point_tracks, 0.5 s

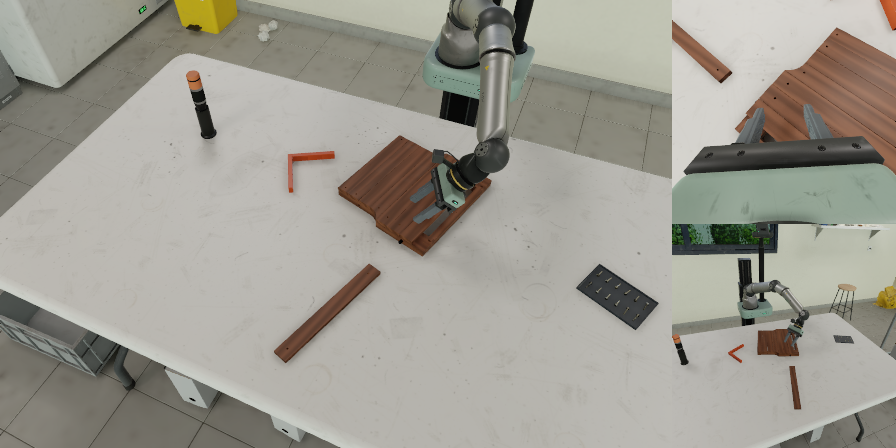R 199 -39 1340, -64 50 58, -3 -77 63, 56. Base. Camera 1849, -3 -63 -77
0: (454.4, 180.1, 1.271)
1: (418.6, 218.9, 1.316)
2: (414.6, 195.4, 1.365)
base: (0.000, 0.000, 0.000)

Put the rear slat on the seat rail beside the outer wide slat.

0: (433.4, 194.7, 1.266)
1: (403.7, 240.1, 1.286)
2: (389.6, 217.3, 1.331)
